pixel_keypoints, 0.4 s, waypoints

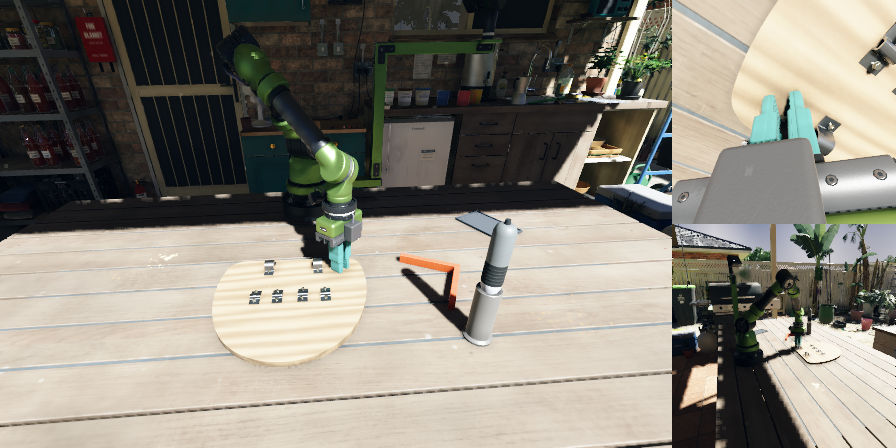R 9 89 684, 2 89 46, -66 35 -66, 12. Camera 422, -2 -88 -47

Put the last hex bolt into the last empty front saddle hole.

R502485500510551507495566492
